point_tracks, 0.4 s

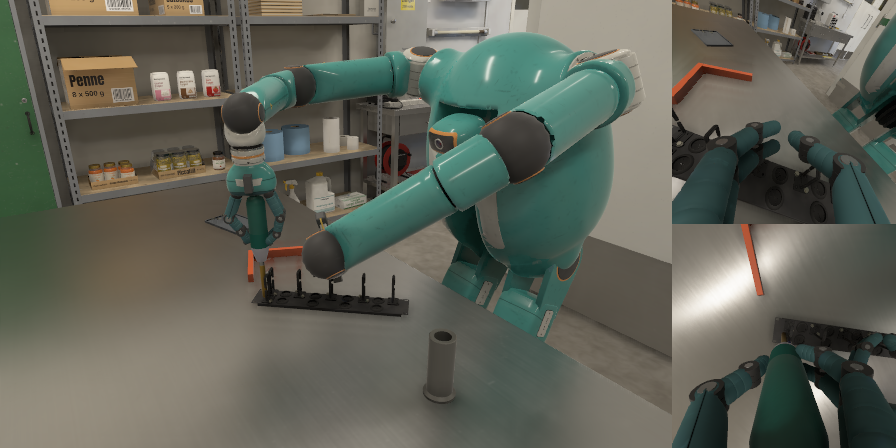R -150 23 940, 6 92 38, 100 -6 0, 26, tips 0 -22 145, 12 20 146, -12 22 146. L 5 73 957, 8 12 99, 97 -24 -5, 8, tips 0 13 146, 12 -12 147, -12 -11 146. Base. Camera 1259, -2 -93 -36
0: (249.9, 175.1, 0.895)
1: (245.5, 235.6, 0.940)
2: (269.3, 234.2, 0.940)
3: (0.000, -0.022, 0.145)
4: (0.012, 0.020, 0.146)
5: (-0.012, 0.022, 0.146)
10: (331.8, 257.4, 0.838)
11: (344.1, 258.8, 0.956)
12: (330.5, 262.1, 0.958)
13: (0.000, 0.013, 0.146)
14: (0.012, -0.012, 0.147)
15: (-0.012, -0.011, 0.146)
base: (0.000, 0.000, 0.000)

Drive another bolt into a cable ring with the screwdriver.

0: (247.1, 166.6, 0.889)
1: (247.1, 227.6, 0.935)
2: (263.3, 226.6, 0.935)
3: (0.000, 0.005, 0.132)
4: (0.012, -0.001, 0.137)
5: (-0.012, 0.000, 0.138)
10: (331.3, 259.4, 0.840)
11: (345.3, 260.2, 0.958)
12: (328.5, 264.4, 0.959)
15: (-0.012, -0.024, 0.150)
